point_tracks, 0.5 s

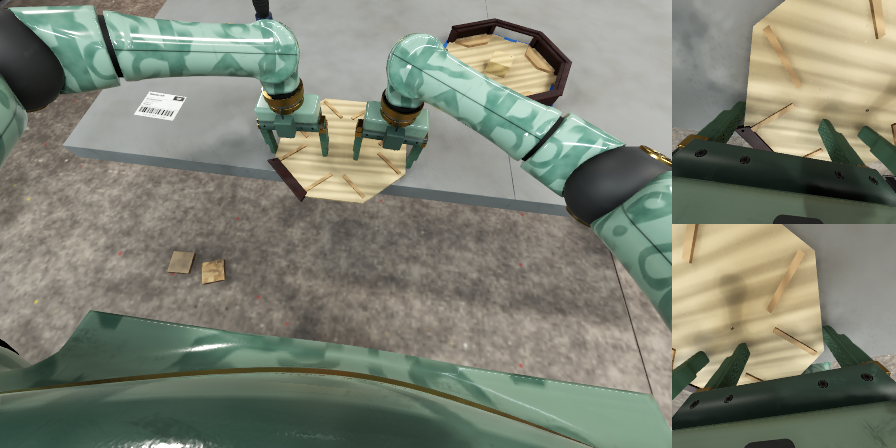R 99 -141 591, -7 42 91, 99 15 0, 102. L -79 -163 601, 7 44 90, 99 9 -12, 102. Base. Camera 491, 0 -43 -90
0: (397.2, 112.4, 0.482)
1: (353.5, 152.0, 0.591)
2: (410.6, 160.8, 0.591)
10: (285.3, 100.7, 0.493)
11: (326.2, 148.7, 0.593)
12: (270.7, 145.4, 0.608)
base: (0.000, 0.000, 0.000)

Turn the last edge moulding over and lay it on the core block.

0: (395.3, 112.2, 0.480)
1: (351.2, 151.5, 0.588)
2: (407.4, 160.9, 0.590)
10: (286.8, 100.7, 0.491)
11: (328.2, 148.5, 0.590)
12: (273.6, 145.9, 0.607)
base: (-0.002, 0.001, -0.002)
